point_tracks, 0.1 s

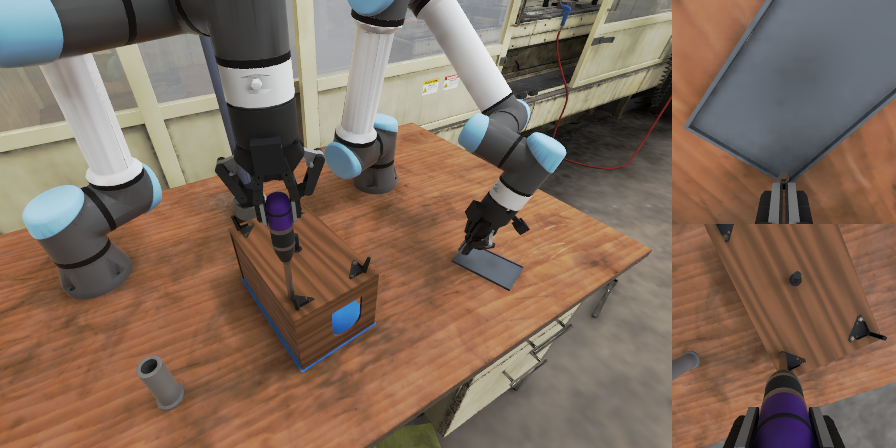R -79 -24 466, 2 77 64, 99 -12 12, 34. L 325 55 840, -31 72 62, -4 64 -77, 2. Camera 1394, -2 -77 -64
0: (263.8, 121.8, 0.389)
1: (257.5, 208.1, 0.463)
2: (296.7, 203.6, 0.469)
10: (495.4, 208.9, 0.766)
11: (467.2, 248.2, 0.831)
12: (465.0, 242.1, 0.848)

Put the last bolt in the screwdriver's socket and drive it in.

0: (263.9, 124.0, 0.391)
1: (261.4, 209.2, 0.465)
2: (293.3, 205.5, 0.470)
10: (495.3, 203.9, 0.753)
11: (466.9, 243.7, 0.821)
12: (464.6, 238.0, 0.836)
